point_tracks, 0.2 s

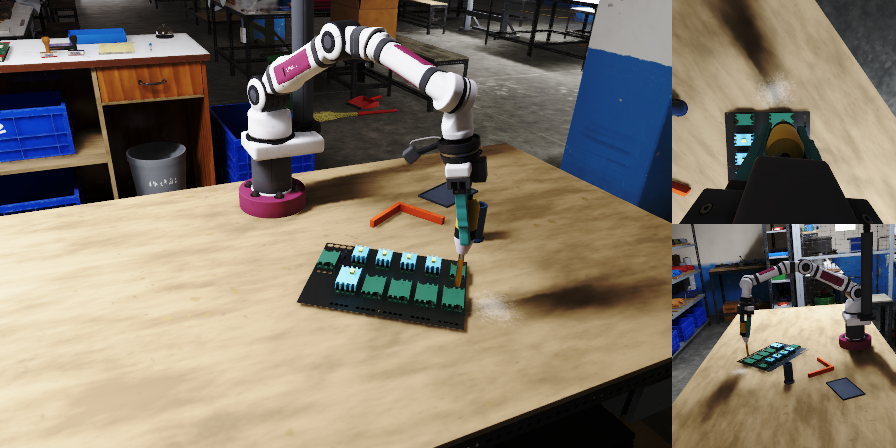R 230 14 960, 17 90 40, -33 44 -84, 37. Camera 621, 2 -88 -47
0: (460.1, 167.1, 0.912)
1: (467.5, 224.1, 0.983)
2: (463.5, 238.5, 0.936)

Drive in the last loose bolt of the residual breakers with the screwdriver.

0: (455.1, 163.1, 0.940)
1: (461.1, 223.4, 0.996)
2: (458.9, 228.3, 0.979)
